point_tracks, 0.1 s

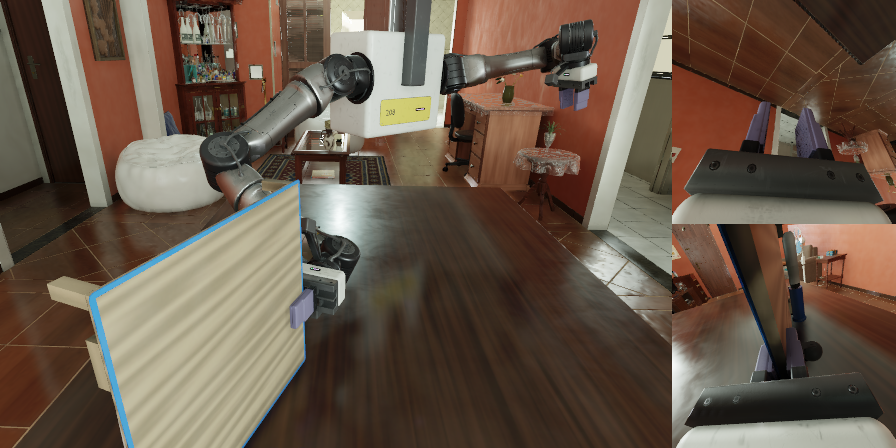R -67 129 600, -38 35 -85, -92 -15 35, 9. L 659 -334 1133, 24 86 46, -36 -36 86, 34. Base. Camera 466, 1 -92 -39
0: (322.9, 273.6, 0.702)
1: (298.5, 313.3, 0.594)
2: (280.7, 308.8, 0.605)
10: (573.9, 57.6, 1.078)
11: (564.3, 101.6, 1.156)
12: (581.0, 103.8, 1.110)
base: (0.000, 0.000, 0.000)

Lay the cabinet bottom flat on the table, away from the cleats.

0: (328.9, 269.9, 0.715)
1: (301.6, 307.2, 0.610)
2: (289.9, 304.1, 0.618)
10: (573.7, 57.6, 1.080)
11: (564.2, 101.5, 1.159)
12: (580.8, 103.7, 1.112)
